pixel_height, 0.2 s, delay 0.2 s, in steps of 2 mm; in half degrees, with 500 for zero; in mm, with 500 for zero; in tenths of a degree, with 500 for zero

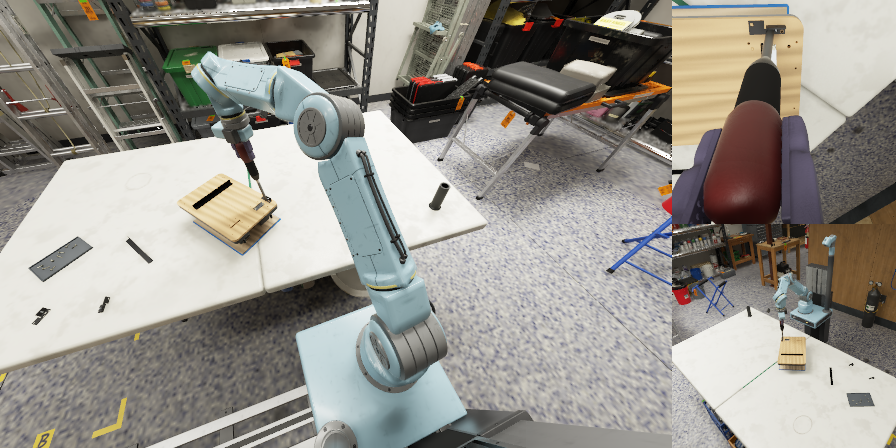R -251 385 563, 9 100 -4, 93 -9 -35, 33. Base. Camera 673, 0 78 62, 100 0 0

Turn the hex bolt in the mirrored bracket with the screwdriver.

R249154143500500500492 B500500500
